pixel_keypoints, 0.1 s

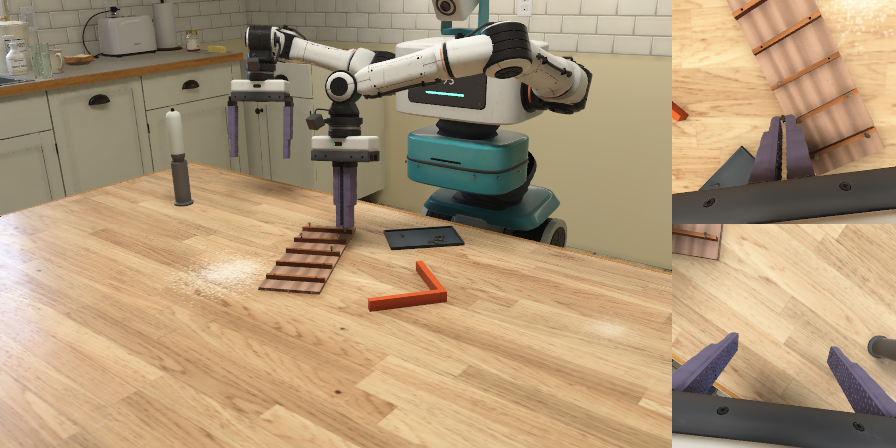R -177 -167 1557, -2 99 13, -97 -5 22, 117. L 18 -6 1307, 1 99 15, -84 -8 54, 6. Base. Camera 1275, -3 -94 -35

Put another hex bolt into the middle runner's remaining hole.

R424315500452394500397391500 L494409515481498493490499496 B500500500
